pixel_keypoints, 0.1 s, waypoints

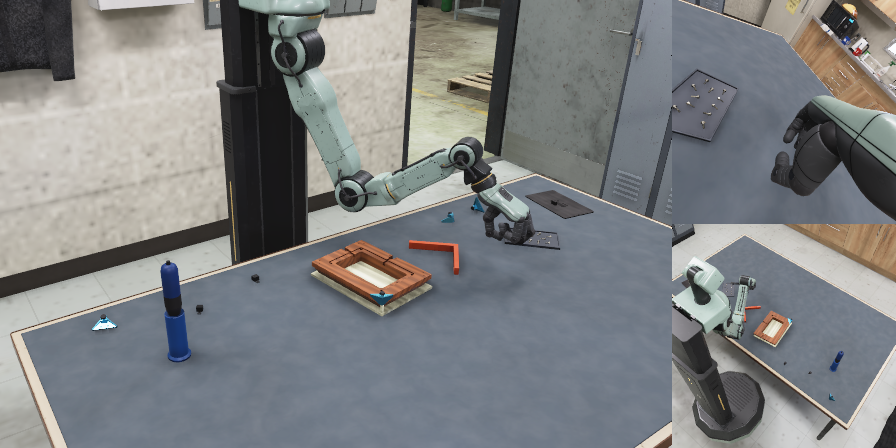R 441 48 1661, 0 89 45, 88 22 -43, 8, tips 22 37 129, 24 76 130, 8 52 89, -13 49 80. Base. Camera 836, 1 -90 -44

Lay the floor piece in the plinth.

R683450537671509536684512536t499500499i500500500m500500499r500500500
